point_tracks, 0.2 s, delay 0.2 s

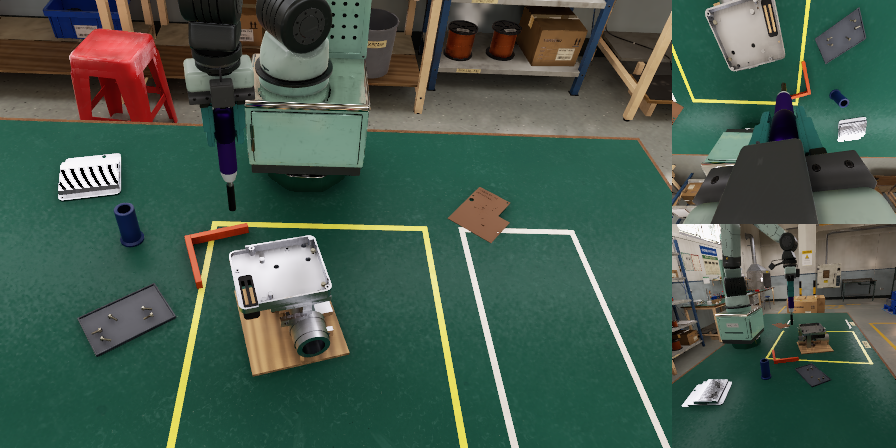R -175 -142 896, -6 71 70, -97 13 -21, 34. Camera 869, 5 -72 -70
0: (217.3, 64.3, 0.811)
1: (241.4, 131.5, 0.902)
2: (206.6, 134.9, 0.890)

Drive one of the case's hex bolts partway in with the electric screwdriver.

0: (281.7, 79.9, 0.793)
1: (296.6, 146.3, 0.884)
2: (267.8, 151.5, 0.870)
